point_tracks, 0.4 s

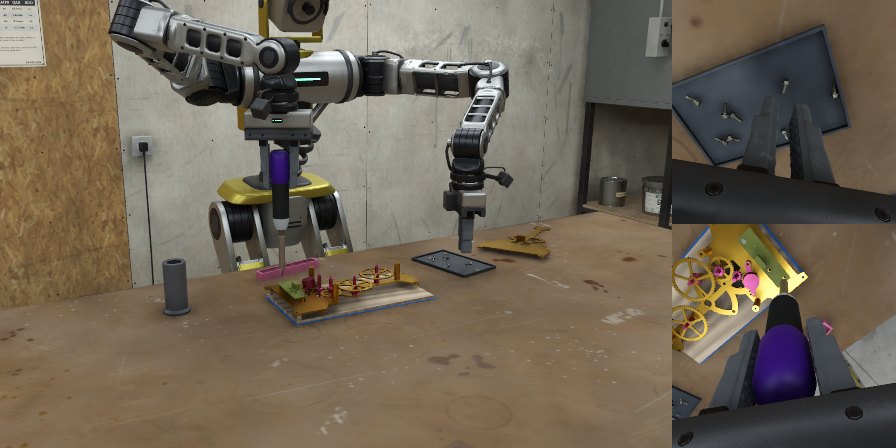R -96 -74 1200, 0 96 27, -100 -1 3, 35. L 263 44 1418, 1 97 25, 8 25 -96, 11. Base. Camera 450, -1 -97 -25
0: (277.6, 109.8, 1.167)
1: (295.0, 180.0, 1.199)
2: (263.5, 179.8, 1.200)
10: (466.4, 187.0, 1.387)
11: (466.0, 246.9, 1.403)
12: (462.1, 242.6, 1.432)
base: (0.000, 0.000, 0.000)

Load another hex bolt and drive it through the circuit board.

0: (277.7, 115.2, 1.169)
1: (292.2, 185.2, 1.200)
2: (266.5, 185.0, 1.201)
10: (465.8, 198.1, 1.395)
11: (465.4, 257.6, 1.410)
12: (461.5, 253.1, 1.440)
